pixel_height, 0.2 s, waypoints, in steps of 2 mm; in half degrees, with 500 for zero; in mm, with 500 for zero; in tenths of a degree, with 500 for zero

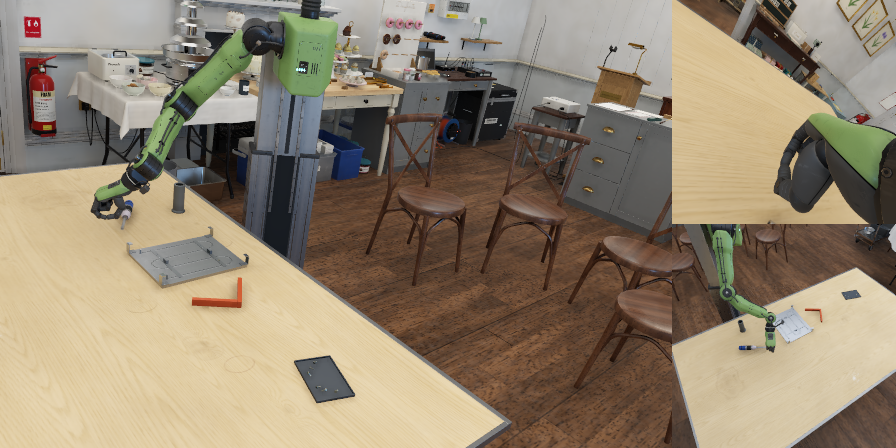R -595 839 1697, -11 99 8, -97 -9 -23, 0, tips 18 39 106, 20 51 108, 7 44 65, -10 42 57. Base. Camera 1657, 6 40 91, 99 -15 0

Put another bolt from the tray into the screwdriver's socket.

R107220407500501499500t500503498i500498498m500500500r500499501 B500500500
